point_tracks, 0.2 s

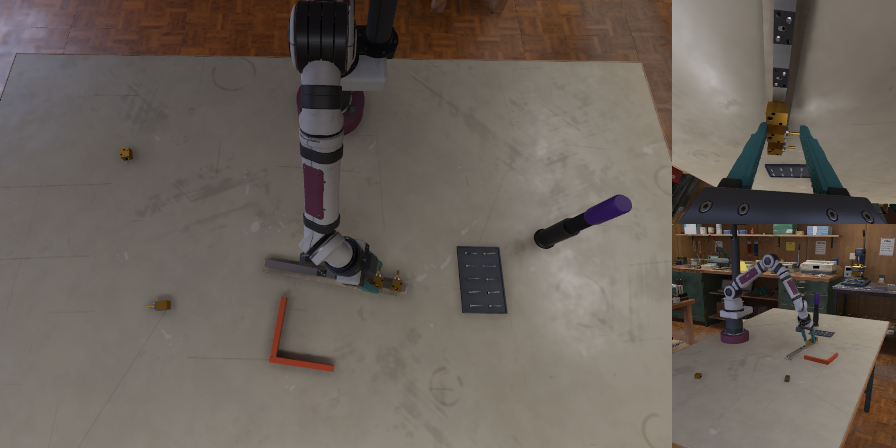R 83 112 750, 44 34 83, 18 -94 29, 45. Camera 781, 1 -30 -95
0: (351.9, 261.4, 0.650)
1: (371.9, 290.8, 0.740)
2: (376.3, 260.7, 0.759)

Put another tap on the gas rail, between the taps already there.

0: (352.0, 261.1, 0.651)
1: (372.2, 288.5, 0.742)
2: (375.9, 263.0, 0.759)
